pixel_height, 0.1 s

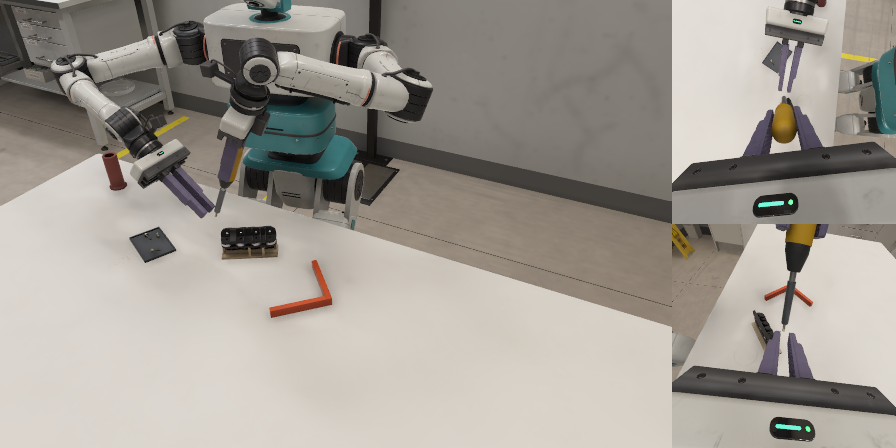R -306 666 981, 68 62 -39, -50 0 -87, 15. L -226 536 936, -35 91 21, 23 -14 96, 36. Base. Camera 799, -1 59 81, 100 2 0

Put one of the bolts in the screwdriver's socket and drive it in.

R201209128503485508531 L242168256496502485464 B500500500
